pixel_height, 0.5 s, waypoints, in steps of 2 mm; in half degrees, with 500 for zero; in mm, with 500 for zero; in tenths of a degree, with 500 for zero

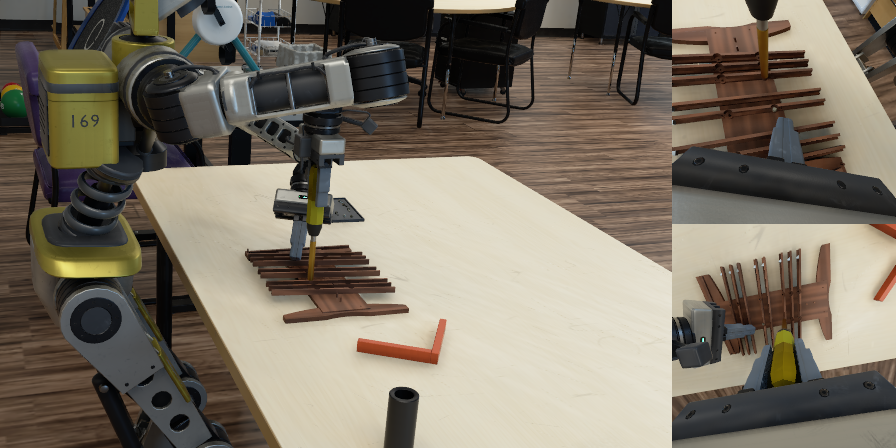R 5 539 1606, 0 100 -1, 37 -1 -93, 31. L -29 684 1689, -9 77 -63, -99 0 15, 0. Base. Camera 1481, 2 34 94, 100 -7 0

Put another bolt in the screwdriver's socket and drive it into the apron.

R317199467500500500490 L295253397500500500501
